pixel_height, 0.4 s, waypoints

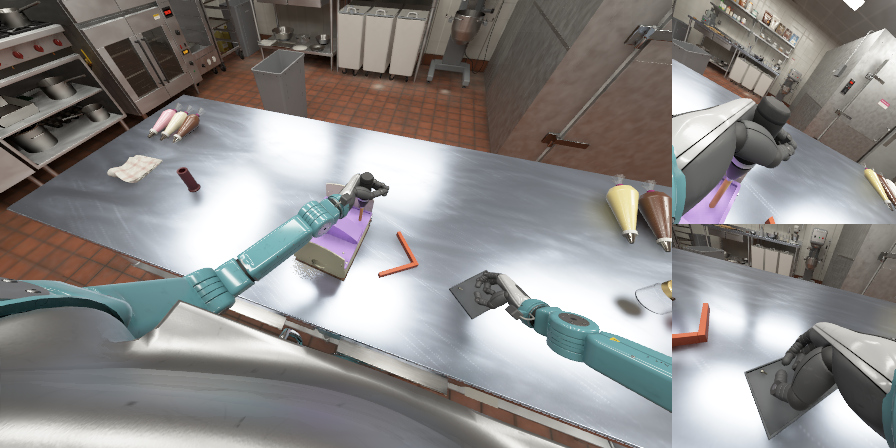R 396 632 219, -45 87 22, 44 0 90, 2, tips 17 34 107, 18 60 108, 6 43 74. L 135 452 442, 97 23 9, 8 6 -99, 0, tips 15 -44 122, 21 -47 125, 5 -40 121. Base. Head 18 54. Camera 666, 0 81 58, 100 0 0

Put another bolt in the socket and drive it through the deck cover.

R473289034500500500501t500500500i500500500m500500500 L383191206500500499500t513469483i496534477m500506496 B499500500
